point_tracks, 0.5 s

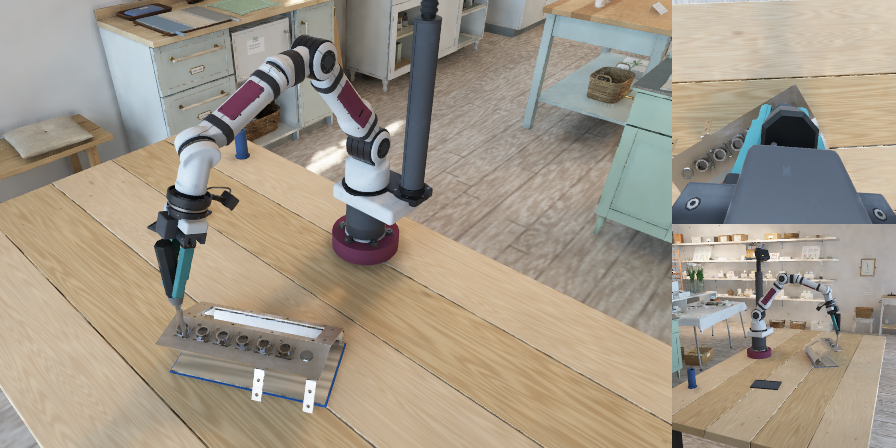R -276 103 901, -26 89 36, -64 -44 63, 28. Camera 850, 0 -81 -59
0: (183.9, 220.6, 0.858)
1: (178.9, 291.3, 0.886)
2: (166.4, 276.7, 0.916)

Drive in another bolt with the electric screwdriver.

0: (183.7, 223.4, 0.859)
1: (176.2, 289.1, 0.899)
2: (170.9, 283.0, 0.911)
